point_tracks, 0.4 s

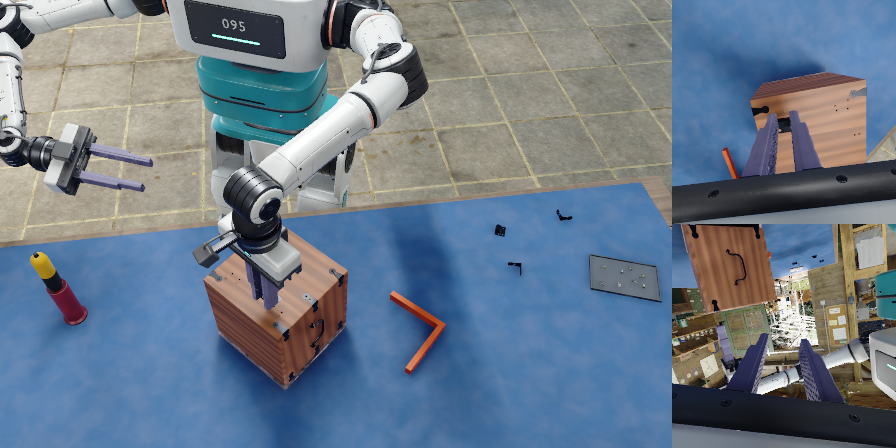R -376 -97 1137, 98 20 -3, 20 -92 32, 42. L -117 119 976, -3 61 79, -74 -54 39, 17. Base. Camera 1091, 1 -63 -78
0: (80.5, 160.5, 1.141)
1: (135.5, 187.4, 1.127)
2: (145.4, 158.7, 1.147)
10: (259.3, 253.9, 0.881)
11: (256.5, 288.5, 0.983)
12: (272.0, 301.7, 0.969)
base: (0.000, 0.000, 0.000)

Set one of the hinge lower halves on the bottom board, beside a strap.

0: (80.5, 160.4, 1.140)
1: (135.5, 187.3, 1.127)
2: (145.4, 158.6, 1.147)
10: (260.7, 263.5, 0.892)
11: (262.9, 301.4, 0.989)
12: (271.5, 308.2, 0.981)
